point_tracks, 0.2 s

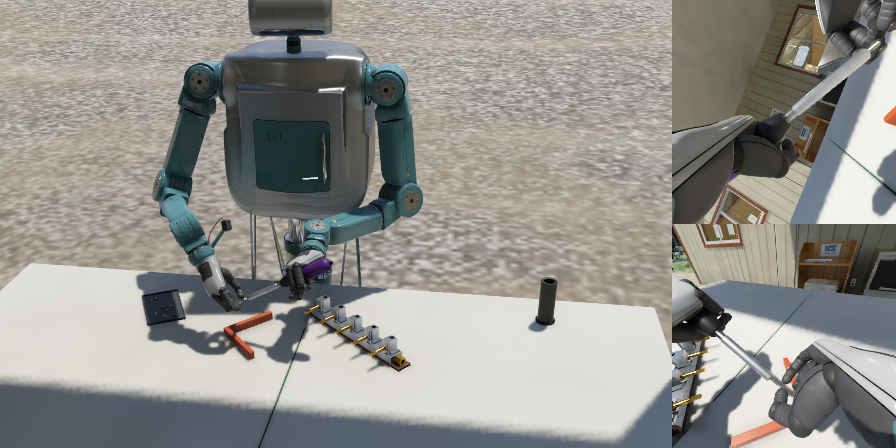R -223 190 1914, 65 62 44, -3 60 -80, 3, tips 18 34 106, 18 61 108, 7 44 74. L -72 179 1822, 18 89 -41, 43 31 85, 0, tips 35 -64 103, 20 -37 68, 5 -37 67. Base. Camera 1841, -2 -90 -43
0: (206.0, 272.5, 1.861)
1: (242.5, 299.0, 1.923)
2: (241.4, 305.4, 1.905)
3: (0.018, 0.034, 0.106)
4: (0.018, 0.061, 0.108)
5: (0.007, 0.044, 0.074)
10: (295.2, 253.5, 1.871)
11: (305.6, 302.2, 1.830)
12: (301.6, 300.2, 1.813)
13: (0.035, -0.064, 0.103)
14: (0.020, -0.037, 0.068)
15: (0.005, -0.037, 0.067)
base: (0.000, 0.000, 0.000)

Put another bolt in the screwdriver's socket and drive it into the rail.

0: (201.9, 276.6, 1.857)
1: (237.6, 301.7, 1.926)
2: (237.4, 307.3, 1.910)
3: (0.019, 0.042, 0.102)
4: (0.019, 0.054, 0.104)
5: (0.007, 0.044, 0.072)
10: (299.6, 247.2, 1.867)
11: (312.4, 294.8, 1.822)
12: (307.8, 292.9, 1.806)
13: (0.034, -0.066, 0.102)
14: (0.022, -0.045, 0.058)
15: (0.006, -0.047, 0.057)
